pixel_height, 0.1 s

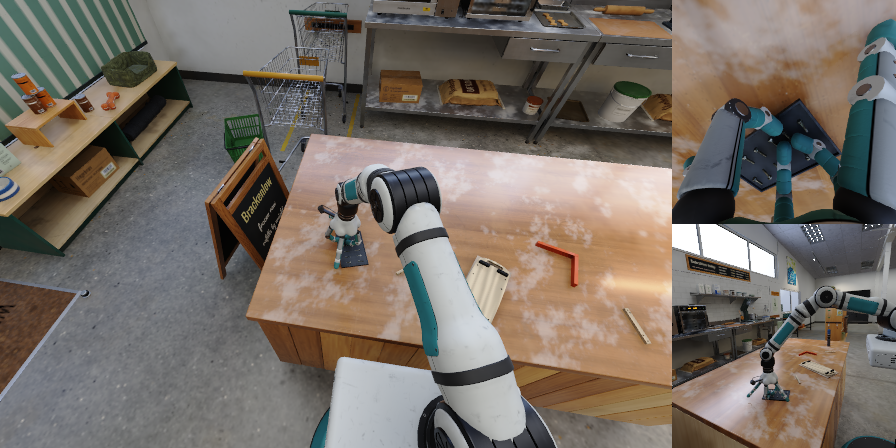R 28 892 625, -5 100 0, 99 5 9, 17, tips 0 -16 132, 112 -36 130, 10 13 132, -10 13 133, -113 -36 129. Base. Camera 900, 0 78 62, 100 0 0

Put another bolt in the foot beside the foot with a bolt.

R342241002500500500501t500500500i501499499m500501500r500500499l501500500 B500500500
